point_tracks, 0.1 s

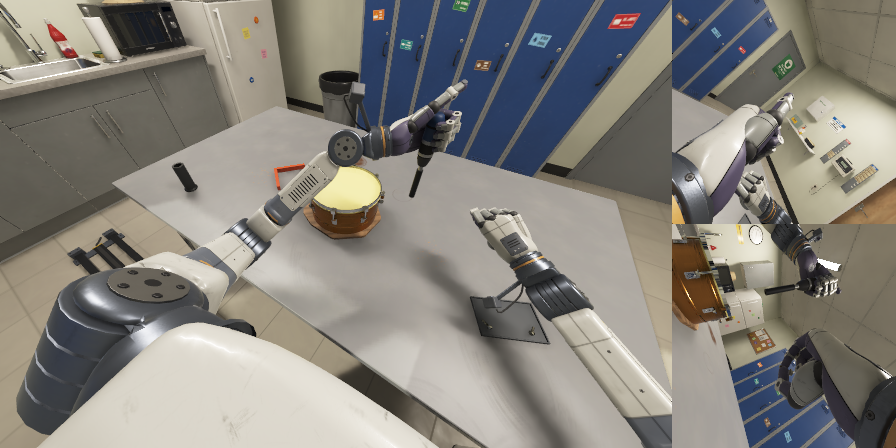R 354 -17 566, 6 -46 88, -61 -72 -33, 0, tips 19 41 105, 19 54 107, 6 45 62, -10 43 56, -22 42 51. L 233 -163 394, 79 38 -48, -58 70 -41, 0, tips 66 -94 80, 22 -38 71, 5 -36 69, -11 -34 67, -27 -38 70. Base. Head 32 48. Camera 563, 0 -67 -74
0: (504.0, 241.7, 0.460)
1: (476.8, 219.1, 0.570)
2: (473.6, 213.3, 0.563)
3: (0.019, 0.041, 0.105)
4: (0.019, 0.054, 0.107)
5: (0.006, 0.045, 0.062)
6: (-0.010, 0.043, 0.056)
7: (-0.022, 0.042, 0.051)
10: (403.8, 119.8, 0.451)
11: (465.9, 133.5, 0.389)
12: (469.8, 127.5, 0.398)
13: (0.066, -0.094, 0.080)
14: (0.022, -0.038, 0.071)
15: (0.005, -0.036, 0.069)
16: (-0.011, -0.034, 0.067)
17: (-0.027, -0.038, 0.070)
base: (0.000, 0.000, 0.000)
head: (0.566, 0.831)

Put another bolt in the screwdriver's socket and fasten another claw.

0: (493.1, 241.4, 0.472)
1: (466.7, 214.3, 0.576)
2: (462.9, 209.6, 0.568)
3: (0.021, 0.053, 0.098)
4: (0.022, 0.040, 0.096)
5: (0.007, 0.044, 0.063)
7: (-0.021, 0.042, 0.051)
10: (403.7, 119.3, 0.450)
11: (465.9, 133.4, 0.389)
12: (469.8, 127.3, 0.397)
13: (0.064, -0.096, 0.080)
14: (0.022, -0.039, 0.068)
15: (0.005, -0.039, 0.064)
16: (-0.012, -0.037, 0.063)
17: (-0.028, -0.039, 0.068)
